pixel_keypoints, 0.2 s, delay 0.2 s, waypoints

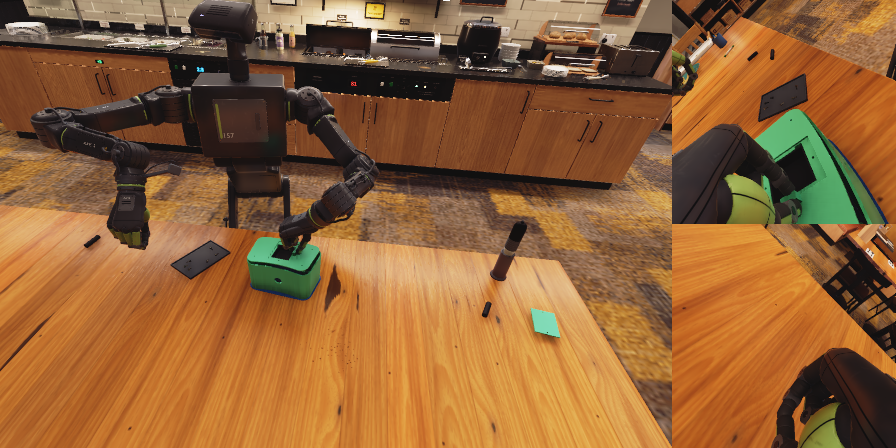R -477 56 877, -5 80 59, 9 60 -80, 0, tips 16 42 107, 19 50 108, 6 44 67, -10 42 59, -22 40 54. L -110 68 948, -10 80 60, 96 23 -14, 0, tips 15 -38 124, 16 -56 125, 6 -45 63, -10 -43 56, -22 -41 51. Base. Camera 748, 5 -80 -59

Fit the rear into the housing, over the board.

R295472500311528500308535500t503511492i502490493m500500500r500500499l500500500 L463485502464540503454536503t501492497i501508497m500500500r500500500l500500500 B500500500
